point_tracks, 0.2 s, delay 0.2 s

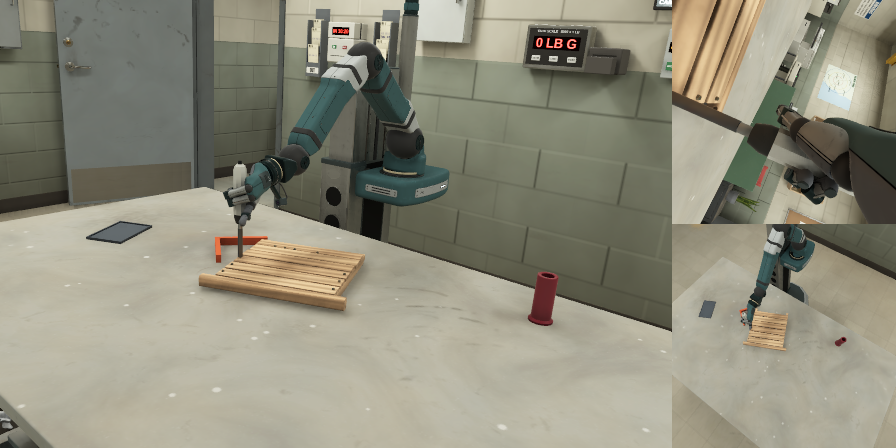R -261 -45 1276, -92 35 -15, 23 18 -96, 0, tips 65 96 79, 21 32 68, 4 34 59. Base. Camera 501, 6 -95 -29
0: (266.4, 183.3, 1.294)
1: (214.1, 201.7, 1.286)
2: (214.4, 203.1, 1.266)
3: (0.065, 0.096, 0.079)
4: (0.021, 0.032, 0.068)
5: (0.004, 0.034, 0.059)
base: (0.000, 0.000, 0.000)

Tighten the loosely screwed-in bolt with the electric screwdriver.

0: (266.4, 185.3, 1.296)
1: (214.1, 203.6, 1.287)
2: (214.4, 205.0, 1.268)
3: (0.064, 0.095, 0.079)
4: (0.022, 0.034, 0.063)
5: (0.005, 0.038, 0.054)
